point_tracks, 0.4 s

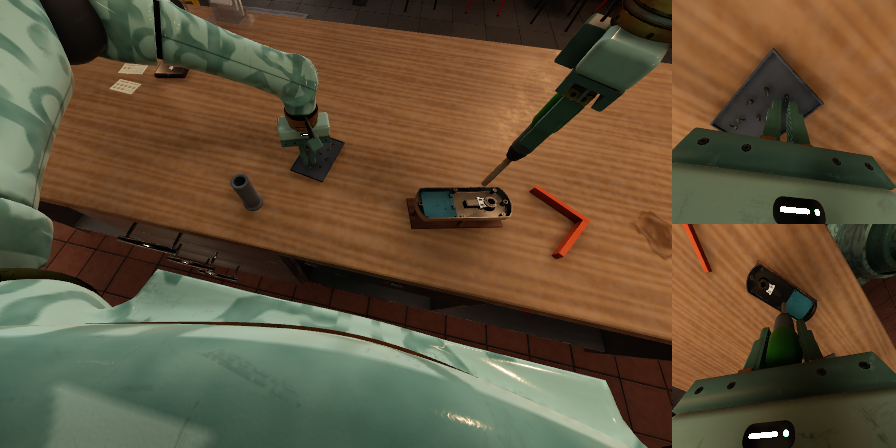R 286 -132 314, 0 41 91, -70 65 -30, 35. L -71 -172 593, 0 41 91, -99 12 -6, 9. Base. Camera 491, 0 -41 -91
0: (648.1, 24.4, 0.205)
1: (547.4, 118.9, 0.322)
2: (530.8, 139.6, 0.306)
10: (302.0, 120.3, 0.484)
11: (302.6, 158.5, 0.592)
12: (313.6, 157.3, 0.594)
base: (0.000, 0.000, 0.000)

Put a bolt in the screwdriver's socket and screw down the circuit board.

0: (649.4, 23.3, 0.204)
1: (546.5, 120.2, 0.320)
2: (532.9, 137.2, 0.306)
10: (302.2, 123.1, 0.491)
11: (302.7, 160.3, 0.600)
12: (313.7, 159.1, 0.601)
